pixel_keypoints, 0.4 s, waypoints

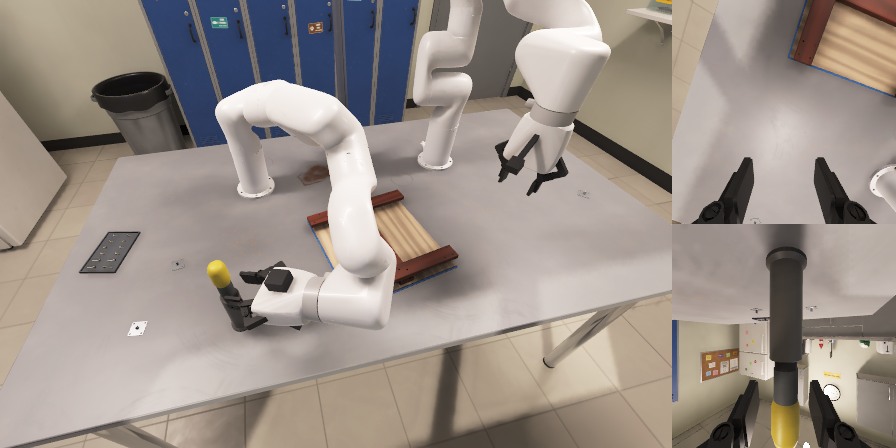R -177 128 596, -92 -1 40, -30 68 -67, 50. L 425 -103 711, 1 70 71, -67 -52 53, 60. Camera 658, -2 -71 -71

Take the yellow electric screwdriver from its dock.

R447605516 L706361500664420500698444500
